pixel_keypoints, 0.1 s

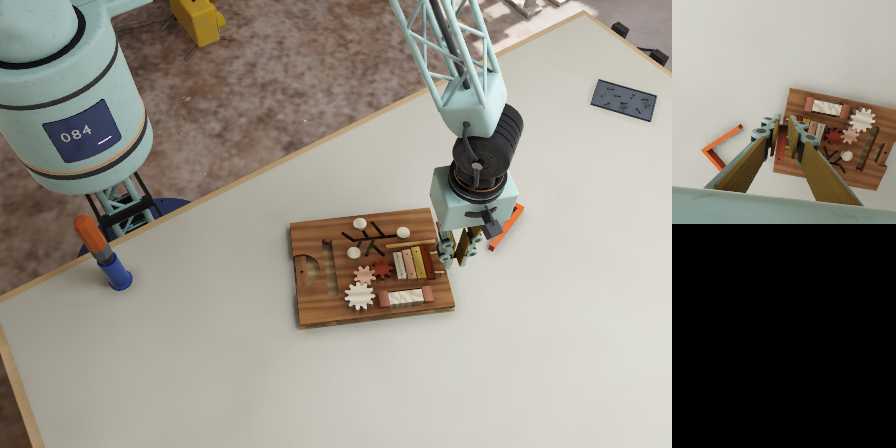R 228 60 1148, 2 54 84, -98 17 -8, 16. Base. Camera 1103, -1 -55 -83

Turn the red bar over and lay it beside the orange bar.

R619522511615570508605572510 B500500500
